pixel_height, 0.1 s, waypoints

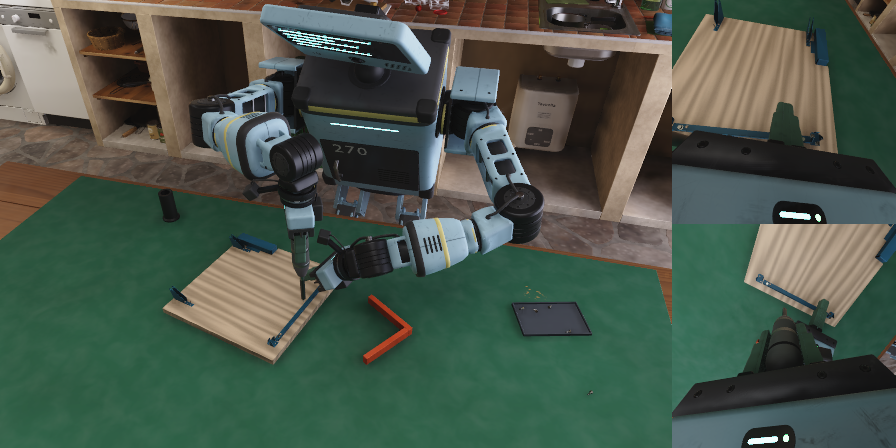R -81 665 795, -3 100 0, -17 -1 99, 35. L -78 825 893, -70 59 41, 54 6 84, 0. Base. Camera 889, -1 60 80, 100 1 0

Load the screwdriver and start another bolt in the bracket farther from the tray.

R272275200500526501490 L293273044490525478500 B500500500
